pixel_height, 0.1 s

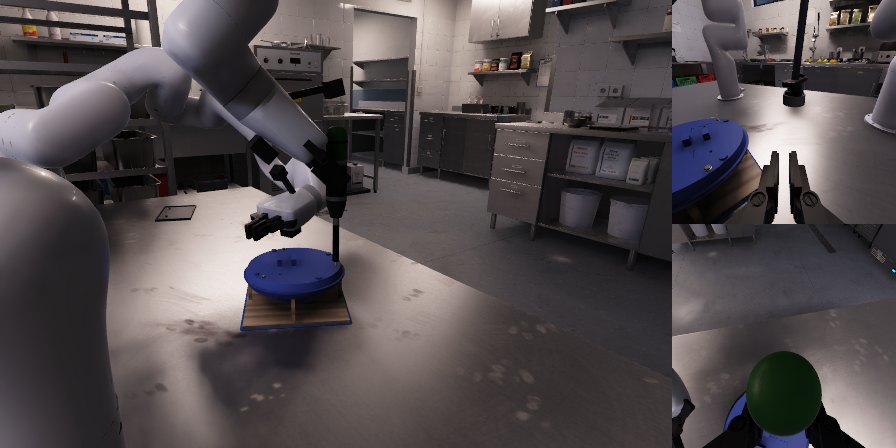R -10 113 623, 66 70 27, 38 0 -93, 33. L -152 255 772, -51 13 -85, -86 0 52, 10. Camera 343, 0 30 95, 100 -1 0

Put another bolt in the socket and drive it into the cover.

R328171231500500500467 L257228088
